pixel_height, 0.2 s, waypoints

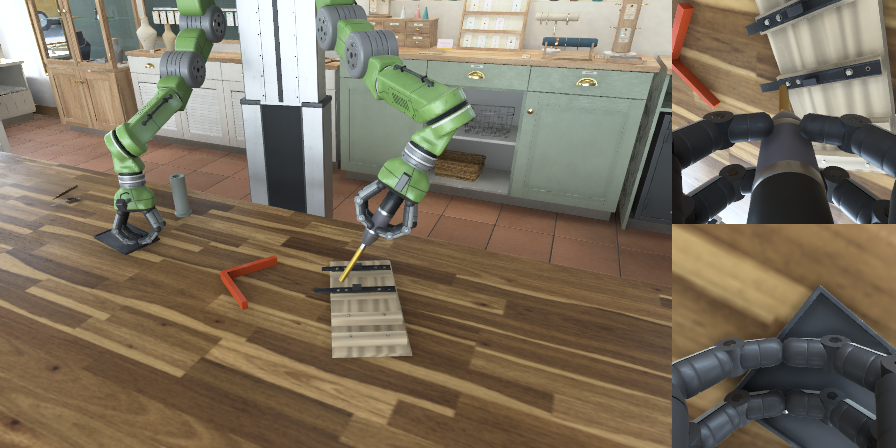R -495 587 1048, 1 99 -17, -100 0 -4, 0, tips 18 -7 129, 18 6 128, -18 7 129, -18 -7 129. L 65 429 809, -48 88 -3, 83 45 -32, 14, tips 19 16 130, 18 -14 130, -18 -9 129, -18 10 129. Base. Camera 589, -1 46 89, 100 1 0

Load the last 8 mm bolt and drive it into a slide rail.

R140241009500500500500t500501499i500499499m500497498r500503498 L372228161500500500486t500493495i501512491m501503498r501494496 B500500500
